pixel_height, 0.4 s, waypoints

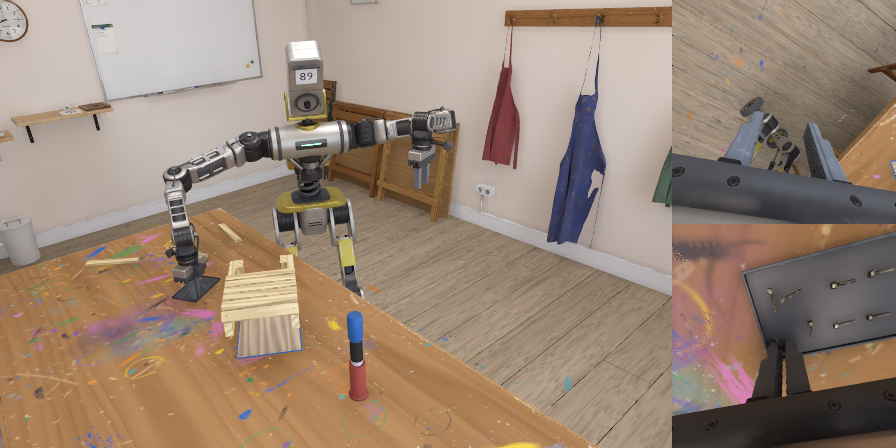R -512 848 1346, 0 100 0, 34 0 94, 6. L 256 585 1560, 0 100 0, -58 0 -82, 46. Base. Camera 868, -3 42 91, 100 6 0

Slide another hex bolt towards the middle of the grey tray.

R195292020501514500501 L420181283 B500500500
